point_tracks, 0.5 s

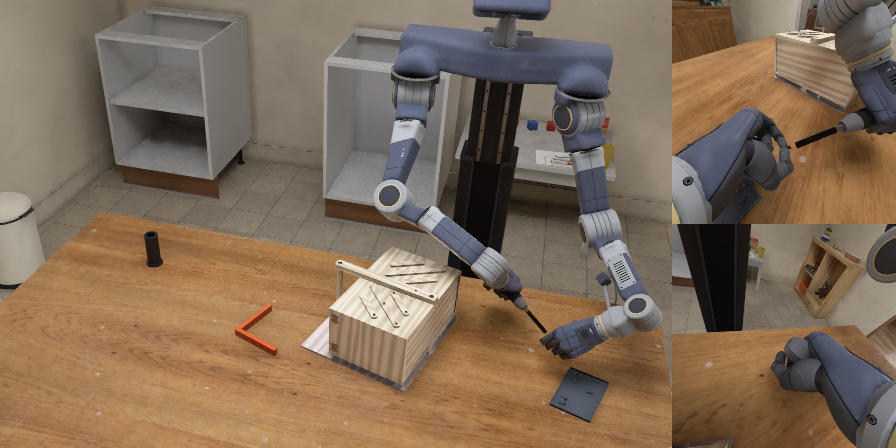R 415 190 1904, -15 67 73, 81 -33 48, 0, tips 35 64 103, 20 38 67, 5 37 67, -9 33 63, -22 31 61. L 517 284 1746, -33 35 88, 88 -22 42, 0, tips 18 -38 106, 19 -51 108, 7 -45 64, -10 -42 57, -21 -41 52. Base. Camera 1230, 2 -85 -53
0: (506.0, 266.2, 1.816)
1: (488.5, 295.9, 1.899)
2: (493.8, 293.0, 1.908)
3: (0.035, 0.064, 0.103)
4: (0.020, 0.038, 0.067)
5: (0.005, 0.037, 0.067)
6: (-0.009, 0.033, 0.063)
7: (-0.022, 0.031, 0.061)
10: (577.7, 328.7, 1.641)
11: (550.1, 338.4, 1.750)
12: (543.9, 340.8, 1.742)
13: (0.018, -0.038, 0.106)
14: (0.019, -0.051, 0.108)
15: (0.007, -0.045, 0.064)
16: (-0.010, -0.042, 0.057)
17: (-0.021, -0.041, 0.052)
base: (0.000, 0.000, 0.000)

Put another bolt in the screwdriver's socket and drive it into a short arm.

0: (505.9, 265.8, 1.816)
1: (488.6, 295.7, 1.898)
2: (493.9, 292.8, 1.908)
3: (0.034, 0.064, 0.102)
4: (0.021, 0.044, 0.058)
5: (0.005, 0.044, 0.060)
6: (-0.010, 0.044, 0.054)
7: (-0.022, 0.042, 0.047)
10: (577.5, 325.1, 1.645)
11: (548.8, 335.0, 1.753)
12: (542.4, 336.6, 1.745)
13: (0.018, -0.043, 0.103)
14: (0.019, -0.048, 0.107)
15: (0.007, -0.044, 0.064)
17: (-0.021, -0.040, 0.053)
